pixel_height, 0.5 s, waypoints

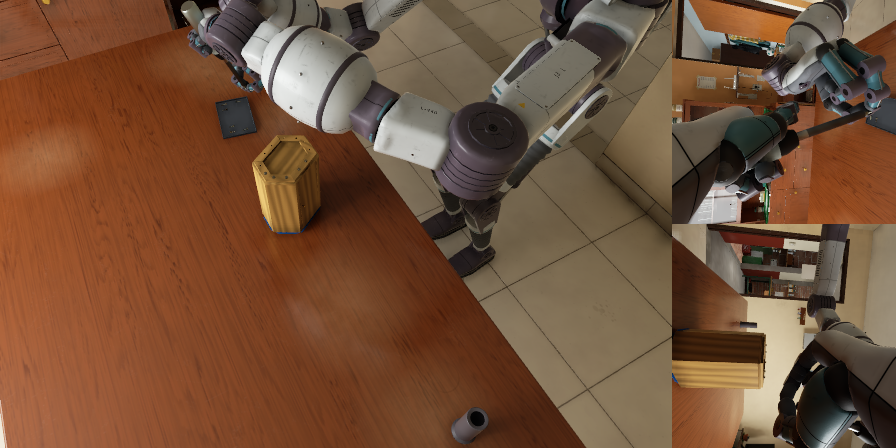R -206 768 879, -36 41 -84, 81 -30 -50, 0, tips 25 50 133, 28 66 135, 9 56 78. L -305 660 860, -75 66 10, -6 9 -99, 0, tips 84 -118 98, 31 -43 87, 7 -40 73. Base. Camera 1008, 0 83 55, 100 -1 0

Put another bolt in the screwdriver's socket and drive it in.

R244088244500500500500t501504498i500498499m500499501 L188054349500500499500t498500501i500500494m500494497 B500500500
